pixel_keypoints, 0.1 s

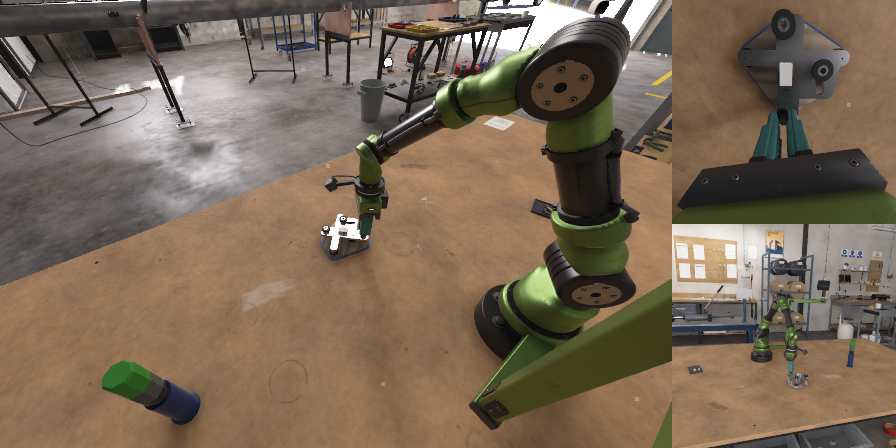R 76 10 674, 0 72 70, -4 -70 72, 14. Camera 550, 0 -71 -70

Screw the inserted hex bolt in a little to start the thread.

R531452497528511503527501495
